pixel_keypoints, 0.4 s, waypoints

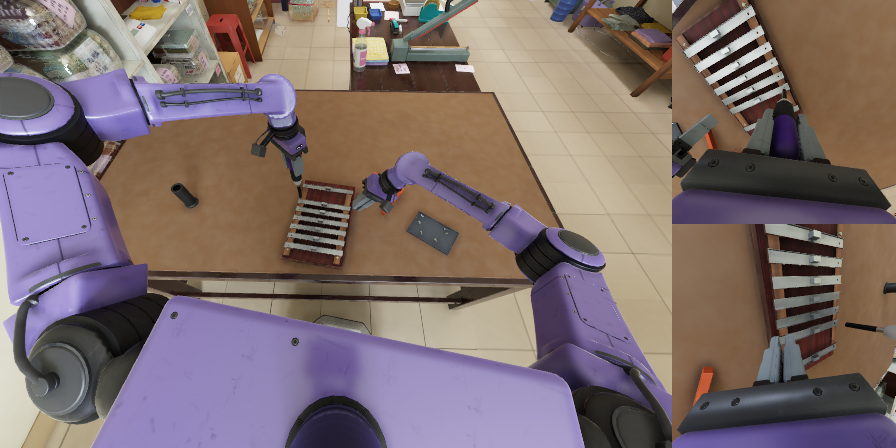R 71 -61 729, -58 39 72, -82 -33 -48, 8. L -119 -163 650, 1 46 89, -69 -64 34, 31. Base. Camera 690, 0 -48 -88

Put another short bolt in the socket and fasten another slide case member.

R560443487539475500533480485 L448362498453407496462419501 B500500500
